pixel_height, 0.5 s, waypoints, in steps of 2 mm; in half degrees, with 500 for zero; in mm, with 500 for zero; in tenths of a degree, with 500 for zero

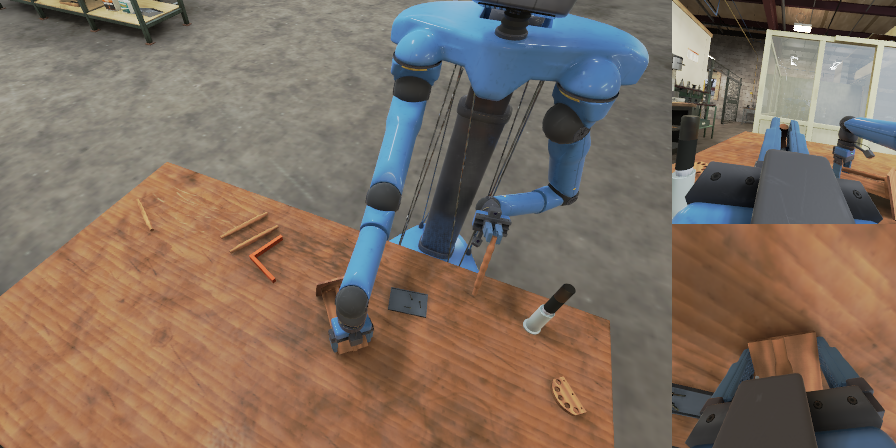R 34 948 382, 2 100 -1, -96 1 -29, 86. L 420 733 581, -30 -41 -86, -95 3 32, 13. Base. Camera 1724, -1 76 65, 100 1 0

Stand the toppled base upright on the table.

R350340388500500500490 L493236496500500500487 B500500500
